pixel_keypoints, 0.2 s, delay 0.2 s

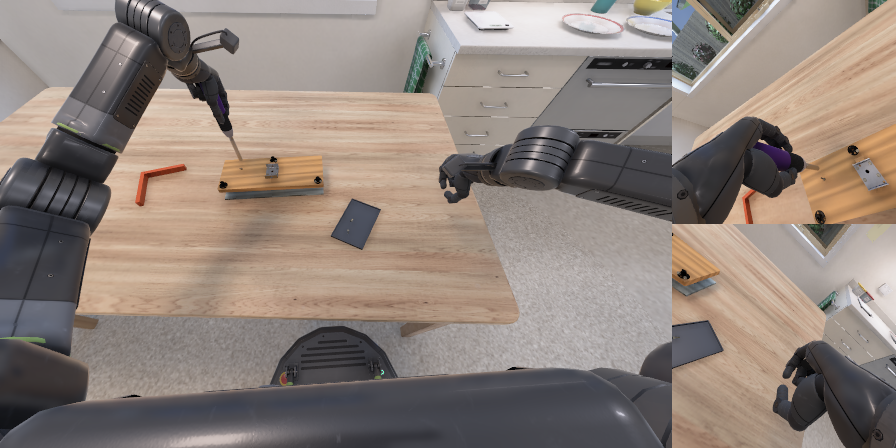R 259 -74 538, -1 54 84, -6 -84 53, 2, tips 18 34 107, 18 60 108, 7 43 74, -10 40 66, -21 39 60. L -291 -279 573, -2 59 81, 19 80 -58, 23, tips 16 -27 124, 24 -64 125, 6 -66 124, -10 -43 56, -22 -42 50. Base. Head -3 53. Camera 558, 0 -53 -85

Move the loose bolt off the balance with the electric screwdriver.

R633392500610460496606445503t500500500i499501500m500500499r500500500l500500500 L363252500385339508386332493t501479493i497511497m500511495r500500500l500500500 B500500500
